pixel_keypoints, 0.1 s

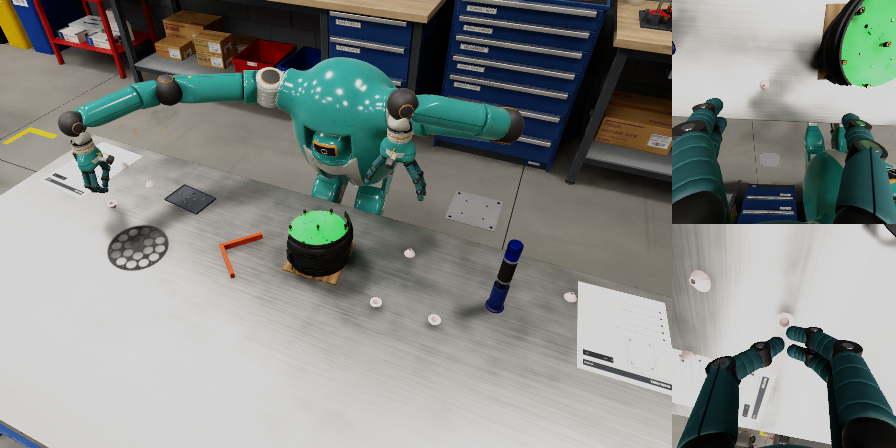R -741 -120 1504, 3 70 72, -16 71 -69, 2, tips 0 -8 140, 12 11 143, -12 11 143. L 153 -100 1235, 1 74 67, -91 -27 31, 126, tips 0 75 145, 12 -74 147, -12 -74 147. Base. Camera 1007, -1 -74 -67

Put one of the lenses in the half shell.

R254398499272436504265449495t500487505i500509504m500509504 L561384500 B500500500
